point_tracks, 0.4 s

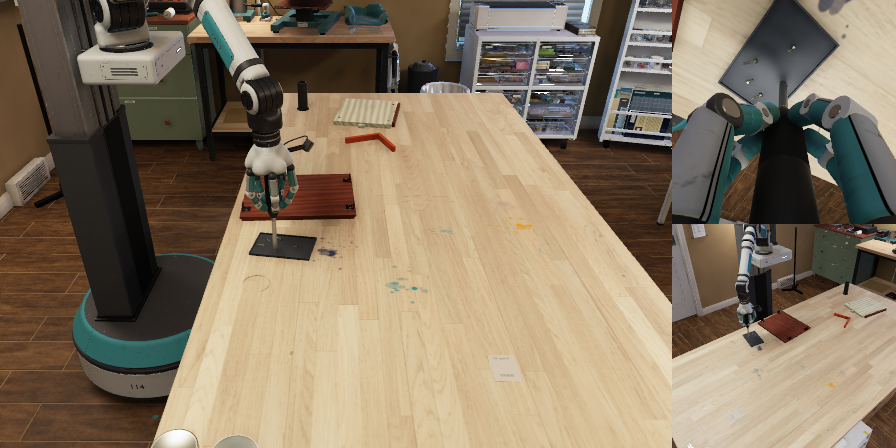R -143 -49 1262, 3 85 53, -40 49 -77, 26, tips 0 -19 147, 18 -6 146, 12 17 146, -13 18 147, -21 -6 146. Base. Camera 1505, 0 -86 -52
0: (267.5, 153.7, 1.199)
1: (277.4, 197.0, 1.280)
2: (267.7, 206.3, 1.244)
3: (0.000, -0.019, 0.147)
4: (0.018, -0.006, 0.146)
5: (0.012, 0.017, 0.146)
6: (-0.013, 0.018, 0.147)
7: (-0.021, -0.006, 0.146)
base: (0.000, 0.000, 0.000)

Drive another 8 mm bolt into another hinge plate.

0: (274.7, 152.0, 1.207)
1: (279.0, 196.1, 1.284)
2: (278.5, 202.8, 1.258)
3: (-0.001, 0.006, 0.130)
4: (-0.016, 0.005, 0.120)
5: (-0.013, -0.012, 0.116)
6: (0.012, -0.013, 0.117)
7: (0.015, 0.007, 0.117)
